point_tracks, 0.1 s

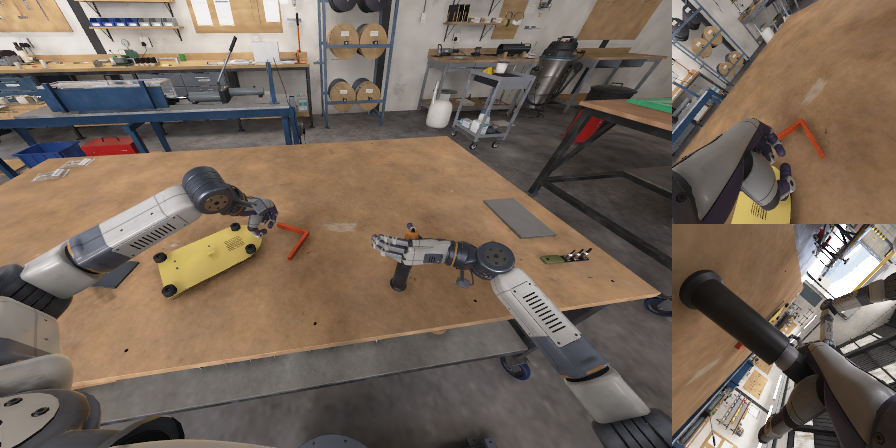R 156 30 604, -48 -54 69, -87 40 -29, 96, tips 15 -12 123, 21 106 124, 4 106 126, -12 107 121, -28 104 102. L -194 20 632, 0 75 66, -37 62 -69, 3, tips 18 -34 106, 18 -60 108, 6 -44 74, -10 -40 66, -22 -39 59. Base. Head 12 42. Camera 580, 0 -74 -67
0: (426.6, 263.9, 0.522)
1: (409.2, 225.5, 0.621)
2: (375.1, 243.5, 0.588)
3: (0.015, -0.012, 0.123)
4: (0.021, 0.106, 0.124)
5: (0.004, 0.106, 0.126)
6: (-0.012, 0.107, 0.121)
7: (-0.028, 0.104, 0.102)
10: (256.2, 194.8, 0.552)
11: (263.8, 232.9, 0.624)
12: (268.7, 227.7, 0.640)
13: (0.018, -0.034, 0.106)
14: (0.018, -0.060, 0.108)
15: (0.006, -0.044, 0.074)
16: (-0.010, -0.040, 0.066)
17: (-0.022, -0.039, 0.059)
base: (0.000, 0.000, 0.000)
head: (0.206, 0.731)

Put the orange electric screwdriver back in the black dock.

0: (433.3, 270.5, 0.509)
1: (414.4, 230.2, 0.609)
2: (379.9, 249.0, 0.575)
5: (0.004, 0.106, 0.125)
6: (-0.013, 0.106, 0.121)
10: (256.3, 194.8, 0.552)
11: (263.9, 232.9, 0.623)
12: (268.7, 227.6, 0.640)
13: (0.018, -0.035, 0.107)
head: (0.205, 0.731)
